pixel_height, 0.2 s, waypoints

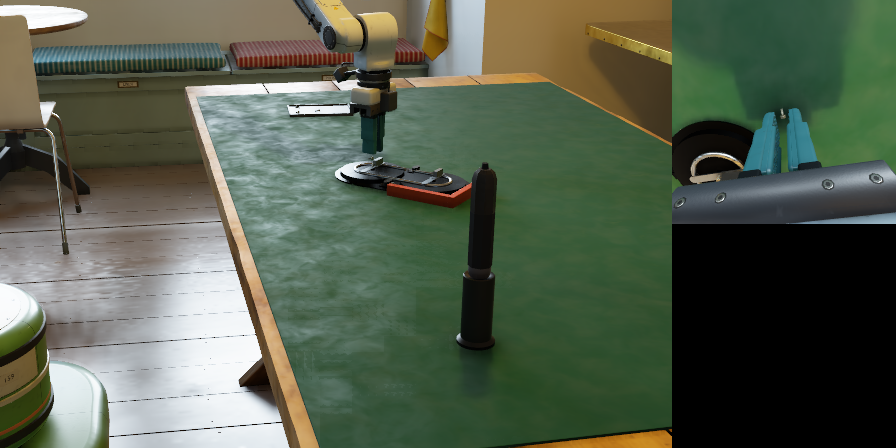R 74 550 1974, 0 100 0, 57 0 82, 13. Base. Camera 578, 0 34 94, 100 0 0

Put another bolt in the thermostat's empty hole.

R371147024500500500498
